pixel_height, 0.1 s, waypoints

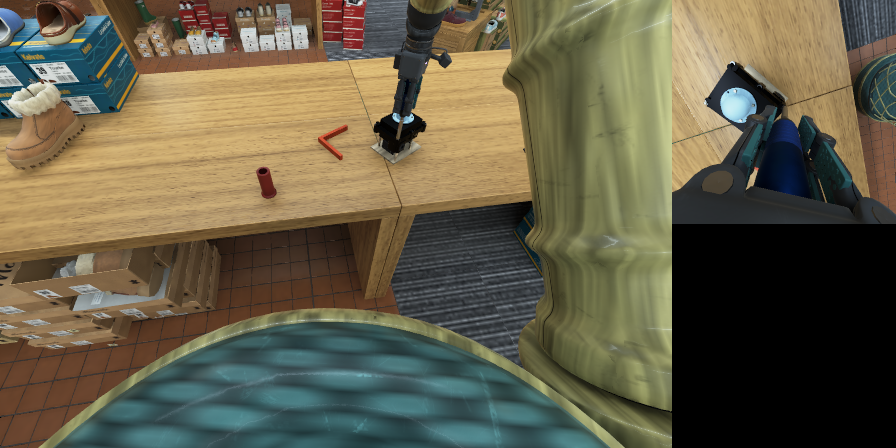R 196 438 739, 0 100 2, -46 2 -89, 31. Base. Camera 657, 0 81 59, 100 0 0

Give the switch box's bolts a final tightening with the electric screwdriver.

R405103219500500500469 B500500500
